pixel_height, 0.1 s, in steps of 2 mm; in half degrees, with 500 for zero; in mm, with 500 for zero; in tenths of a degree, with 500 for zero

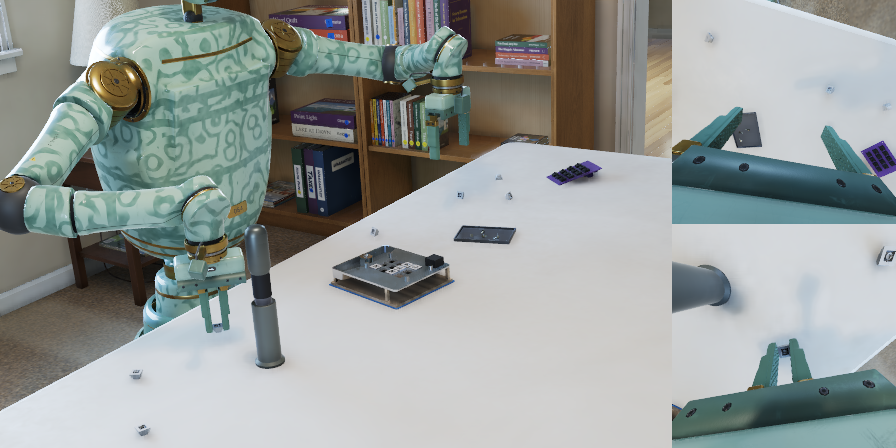R -252 678 1447, 0 100 1, -98 0 -19, 16. L 200 561 1996, 0 100 0, 61 0 79, 110. Base. Camera 1476, -3 34 94, 100 8 0

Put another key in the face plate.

R225294420500494500496 L449146458500500500500 B500500500
